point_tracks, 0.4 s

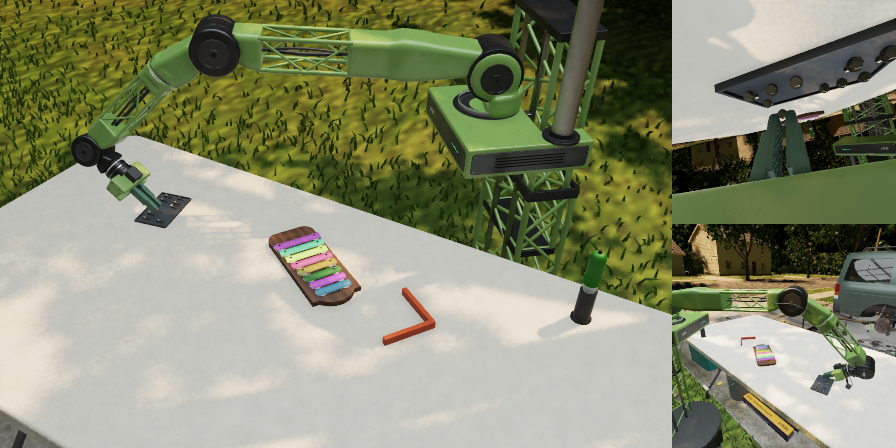R -482 -40 1898, 72 69 6, 43 -52 73, 7. Base. Camera 1123, 1 -81 -59
0: (125.9, 178.1, 1.890)
1: (155.4, 211.0, 1.888)
2: (161.5, 206.0, 1.908)
base: (0.000, 0.000, 0.000)

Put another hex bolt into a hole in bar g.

0: (136.3, 171.4, 1.833)
1: (168.4, 204.8, 1.860)
2: (171.6, 200.7, 1.876)
